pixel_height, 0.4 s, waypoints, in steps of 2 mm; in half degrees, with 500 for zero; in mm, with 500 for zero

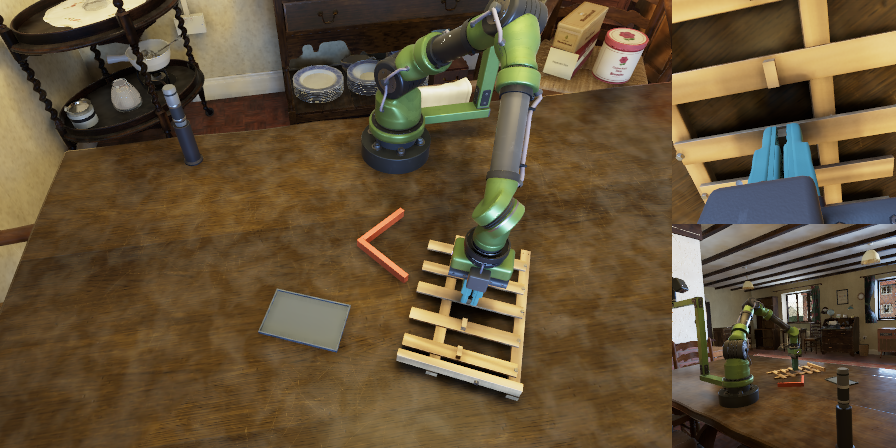R 216 715 460, 0 100 0, -95 0 32, 7. Camera 1508, -3 74 67, 100 4 0

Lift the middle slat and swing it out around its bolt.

R472290401500505510493
